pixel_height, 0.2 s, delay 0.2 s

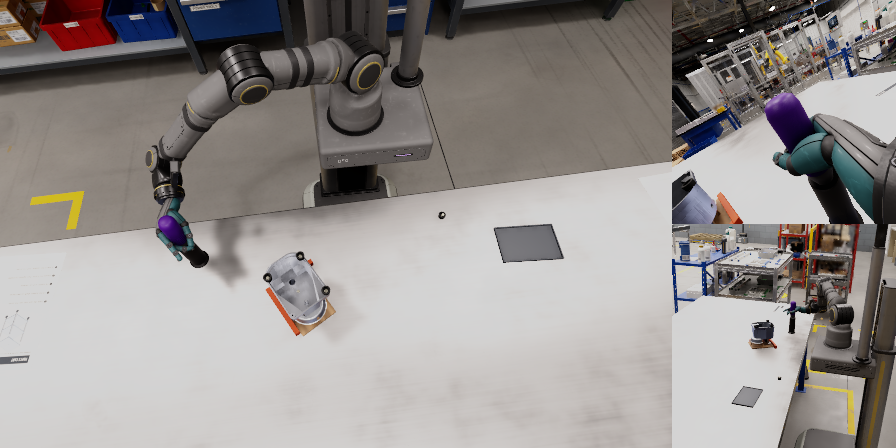R -350 728 334, 76 30 -58, -60 -1 -80, 8, tips 14 41 102, 18 78 107, 4 44 104. Base. Camera 870, -4 89 46, 100 4 0

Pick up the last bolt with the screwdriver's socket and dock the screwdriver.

R190242142500500500492t499505499i500497499m501497499 B500500500
